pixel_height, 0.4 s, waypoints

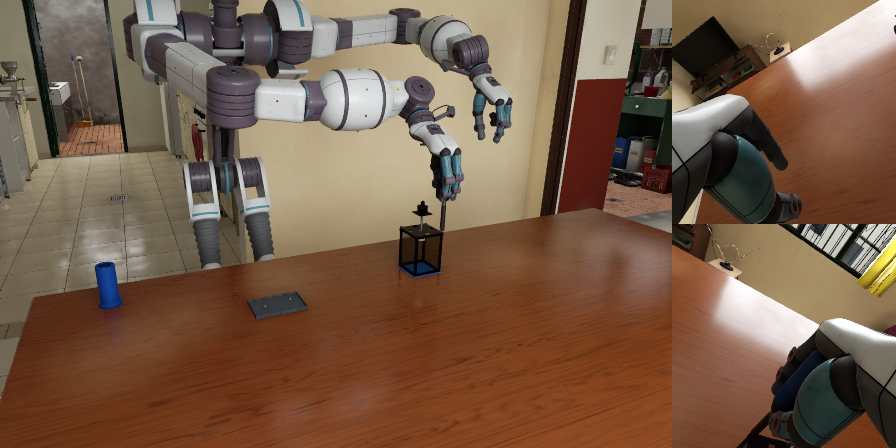R 255 316 1137, 7 99 -13, 23 -15 -96, 17, tips 21 38 153, 33 75 154, 9 74 155. L 435 228 1421, 0 100 0, -55 0 84, 19, tips 21 -31 153, 23 -85 155, 8 -54 93. Base. Camera 522, 0 33 94, 100 0 0

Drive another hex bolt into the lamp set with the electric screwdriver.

R444190208501500500485t504521493i497485494m500494498 L488134294501500500499t500500500i500500500m500500499 B500500500
